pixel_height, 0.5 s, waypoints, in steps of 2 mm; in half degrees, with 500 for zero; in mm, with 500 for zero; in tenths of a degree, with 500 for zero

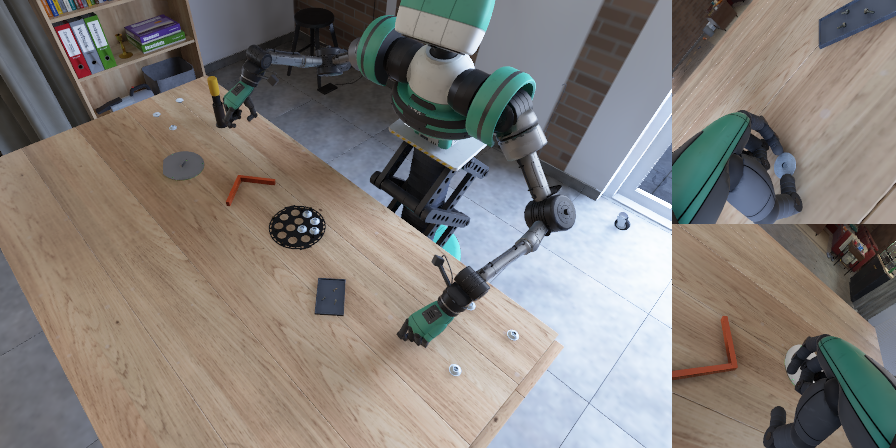R -297 842 1167, 0 100 0, -77 0 -63, 26, tips 16 18 107, 17 75 108, 6 43 74, -10 40 66, -21 39 60. L 220 1012 508, 0 100 0, 91 0 42, 14, tips 18 -27 106, 18 -67 107, 6 -44 65, -10 -42 58, -22 -41 53. Base. Camera 1774, 1 75 66, 100 -1 0

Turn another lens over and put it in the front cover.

R242125466500501498499t500500500m500500500r500501499l501500499 L415334383500500500486t500496499i501504499m500500500r500501500l500500500 B500500500
